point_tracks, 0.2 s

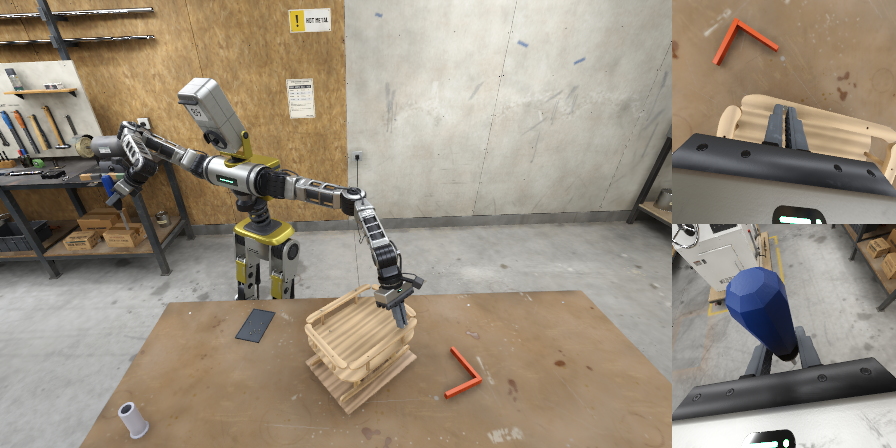R -844 -92 1214, -77 55 31, -2 -51 86, 32. L 192 287 934, 27 94 20, -76 34 -55, 6. Base. Camera 944, -4 -86 -51
0: (130.9, 180.0, 1.177)
1: (108.7, 201.9, 1.192)
2: (116.6, 195.9, 1.236)
10: (391.2, 284.1, 0.910)
11: (397.9, 323.5, 0.927)
12: (403.7, 319.0, 0.942)
base: (0.000, 0.000, 0.000)

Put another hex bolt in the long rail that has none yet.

0: (130.9, 179.8, 1.177)
1: (109.5, 201.1, 1.196)
2: (115.9, 196.2, 1.232)
10: (391.4, 284.7, 0.912)
11: (398.6, 323.6, 0.930)
12: (403.0, 320.2, 0.941)
